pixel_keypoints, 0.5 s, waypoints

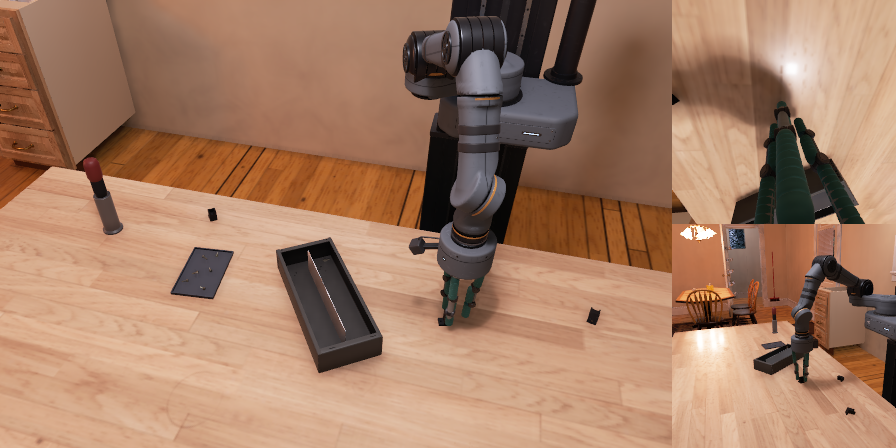R 237 174 1114, 0 77 64, 49 56 -67, 32. Base. Camera 886, -1 -77 -64

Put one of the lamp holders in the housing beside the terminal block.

R624564500610618496622637505
